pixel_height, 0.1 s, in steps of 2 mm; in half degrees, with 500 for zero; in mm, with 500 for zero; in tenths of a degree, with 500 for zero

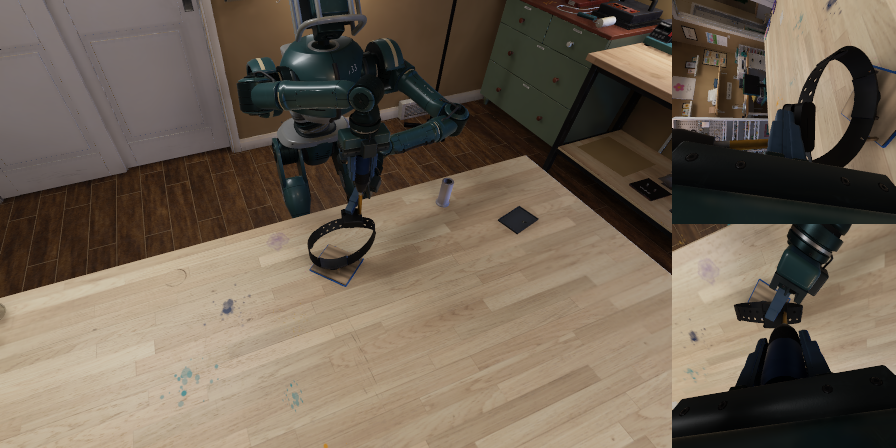R 64 601 749, 0 100 0, 96 0 28, 38. L 40 725 751, -41 33 -85, 15 94 29, 0. Base. Camera 1691, 0 72 69, 100 0 0

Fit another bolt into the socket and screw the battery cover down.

R361173544500500500490 L349208483500500500501
